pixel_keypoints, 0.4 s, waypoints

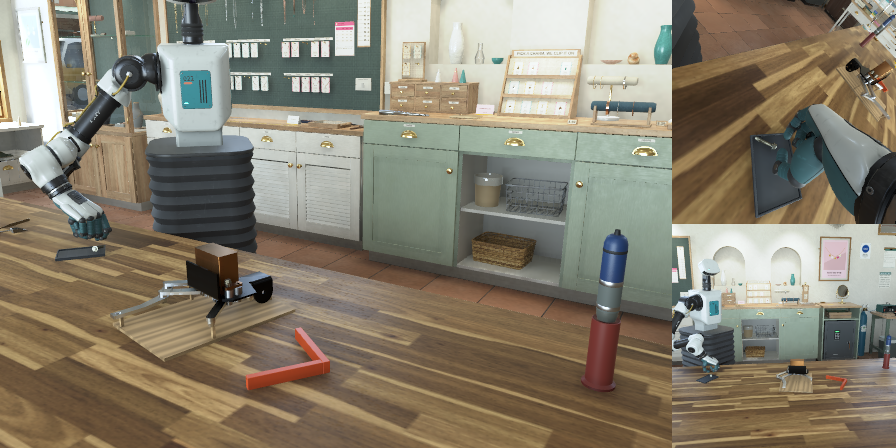R -615 44 1492, -3 92 38, 97 12 -21, 7, tips 17 31 106, 18 63 108, 6 43 74, -10 40 66, -21 39 60. Base. Camera 474, 0 -96 -27

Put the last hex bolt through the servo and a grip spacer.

R252474508255538508261540508t500500500i500500500m500500500r500500500l500500500 B500500500
